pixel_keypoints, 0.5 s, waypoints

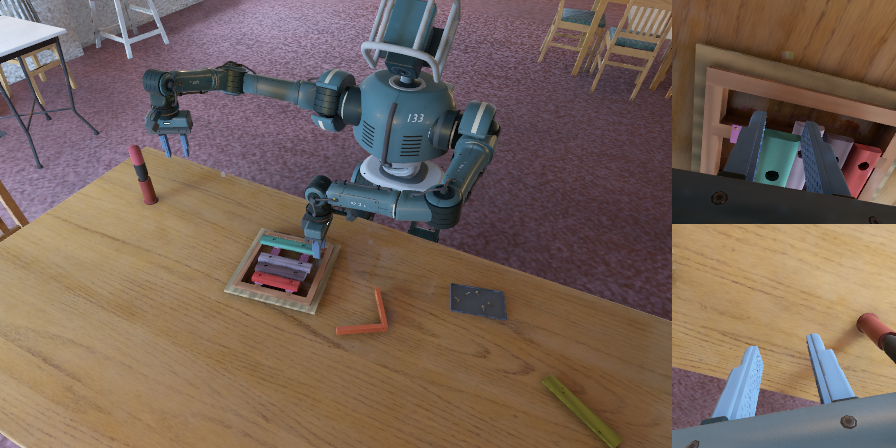R -453 -205 1240, -2 74 68, -100 4 -7, 39. L -47 71 1221, -3 74 68, -27 65 -72, 31. Base. Camera 1718, 3 -74 -67

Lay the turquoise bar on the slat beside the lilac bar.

R332335500 L482492506482543515484536497 B500500500
